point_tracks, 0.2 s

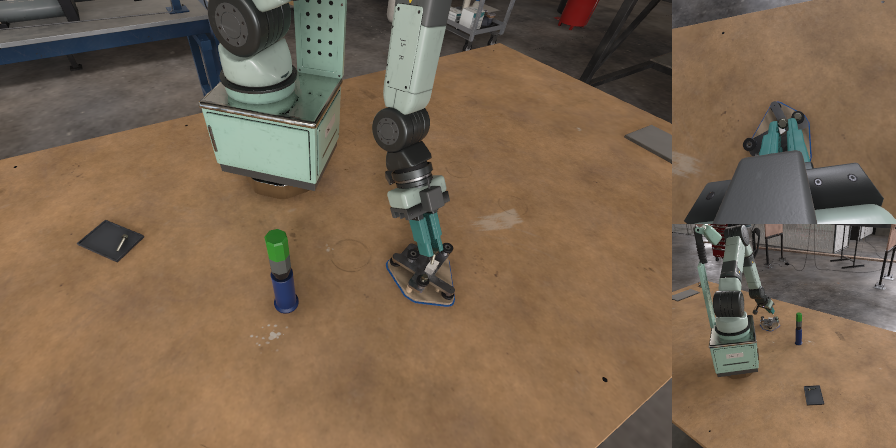R 174 41 630, 29 92 26, -85 38 -37, 13. Camera 605, 3 -67 -75
0: (414.2, 183.7, 0.599)
1: (435.9, 241.9, 0.636)
2: (422.4, 249.1, 0.624)

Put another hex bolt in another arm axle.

0: (418.1, 176.6, 0.640)
1: (442.0, 231.8, 0.668)
2: (435.0, 236.3, 0.660)
